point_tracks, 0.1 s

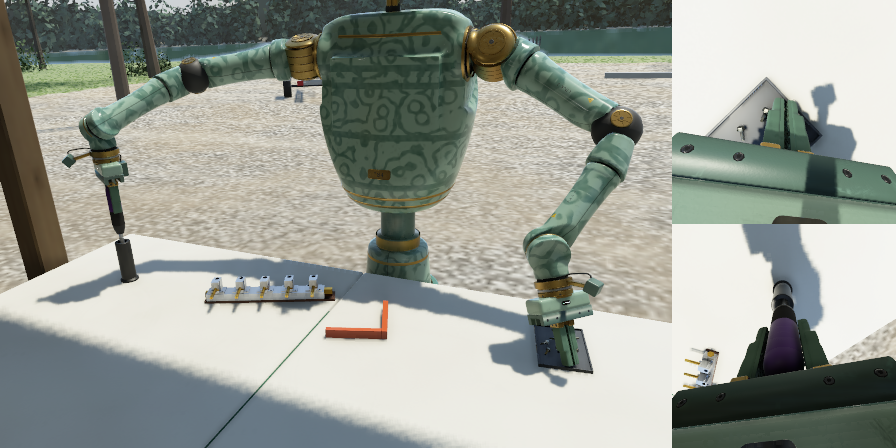R -577 -46 1340, 3 93 36, -57 -28 77, 32. L 442 255 971, 18 98 -9, -95 15 -27, 3. Base. Camera 618, -4 -93 -35
0: (105.6, 160.3, 1.297)
1: (116.7, 207.8, 1.320)
2: (112.0, 202.7, 1.361)
10: (555.0, 294.6, 0.982)
11: (563.6, 358.8, 0.968)
12: (573.5, 356.2, 0.974)
base: (0.000, 0.000, 0.000)

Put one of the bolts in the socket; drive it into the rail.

0: (102.6, 146.6, 1.284)
1: (112.5, 193.3, 1.319)
2: (110.7, 191.5, 1.334)
10: (555.1, 294.8, 0.982)
11: (564.3, 358.9, 0.968)
12: (573.1, 356.7, 0.974)
